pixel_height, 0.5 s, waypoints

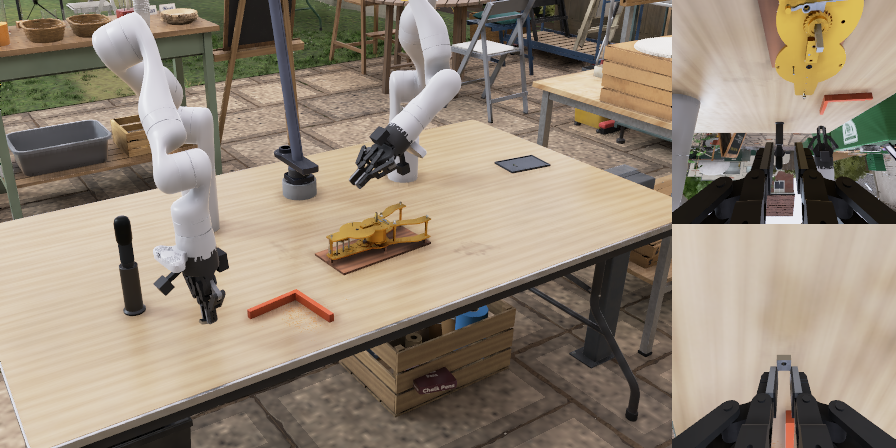R -264 810 1275, 6 100 5, -64 0 77, 11. L 55 685 1670, -67 61 -42, 53 0 -85, 19. Camera 876, 0 44 90, 100 1 0

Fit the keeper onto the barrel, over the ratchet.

R223294078489545520489 L351173201482502528500
